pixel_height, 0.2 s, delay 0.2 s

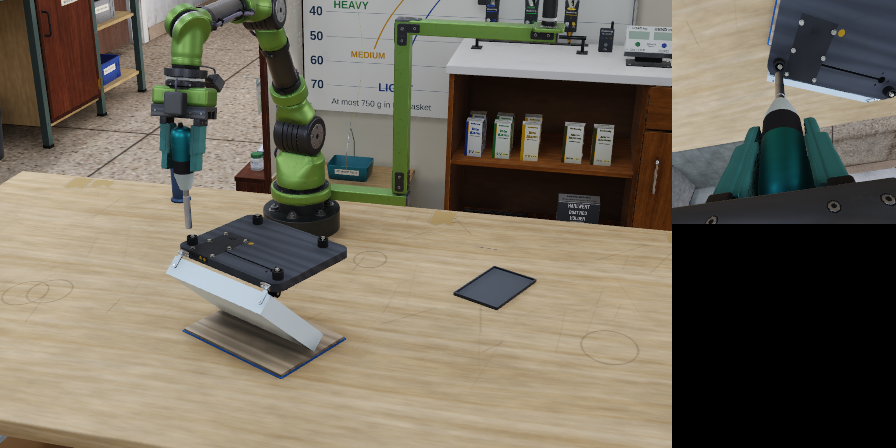R -256 519 1444, -7 96 -26, 96 0 -27, 39. Camera 840, 0 40 92, 100 1 0

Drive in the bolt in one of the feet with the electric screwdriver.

R182162318500500500490
